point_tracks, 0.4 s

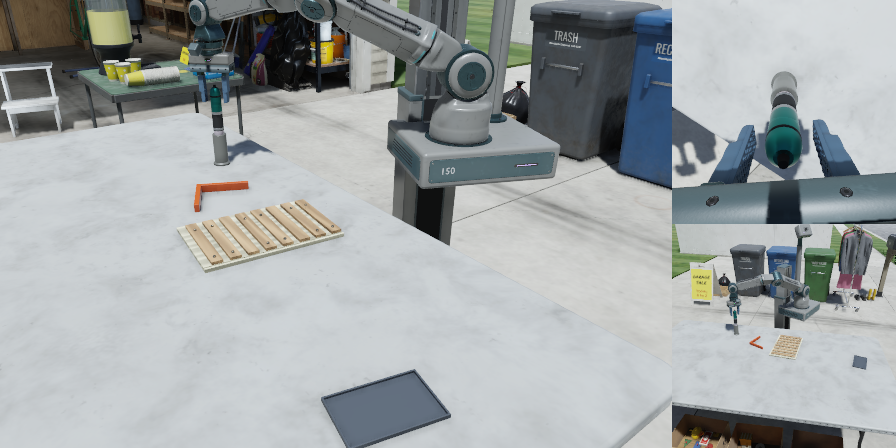R -333 -350 1520, 1 89 46, -99 -7 15, 51. Base. Camera 556, 0 -90 -44
0: (209.7, 52.0, 1.465)
1: (226.9, 97.1, 1.515)
2: (202.3, 96.2, 1.526)
base: (0.000, 0.000, 0.000)

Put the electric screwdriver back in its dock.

0: (206.4, 24.3, 1.436)
1: (224.6, 71.3, 1.485)
2: (198.5, 70.5, 1.497)
